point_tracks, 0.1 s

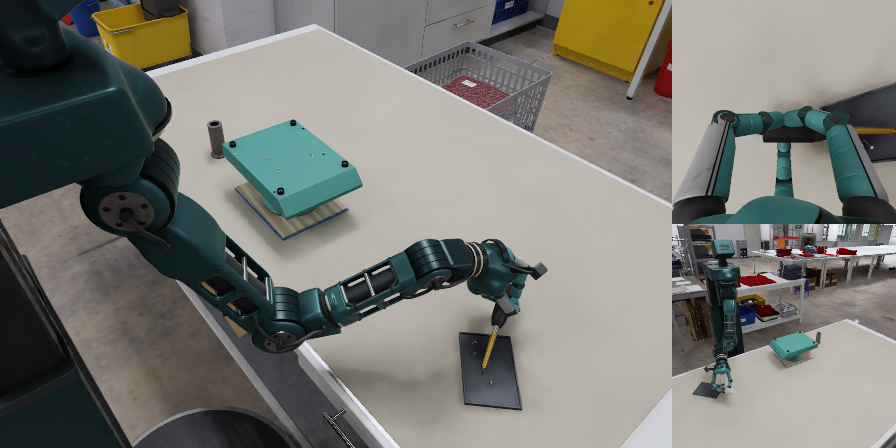R 330 140 962, 58 55 60, -70 71 2, 16, tips 0 -8 143, 6 4 144, -28 16 153. Base. Camera 813, 1 -74 -67
0: (485.9, 265.8, 0.890)
1: (518.5, 291.1, 0.962)
2: (505.1, 304.6, 0.963)
3: (0.000, -0.008, 0.143)
4: (0.006, 0.004, 0.144)
5: (-0.028, 0.016, 0.153)
base: (0.000, 0.000, 0.000)

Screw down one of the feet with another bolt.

0: (482.8, 270.5, 0.881)
1: (513.1, 298.5, 0.953)
2: (505.1, 306.6, 0.954)
3: (0.000, -0.003, 0.141)
4: (-0.007, -0.003, 0.134)
5: (0.010, -0.006, 0.129)
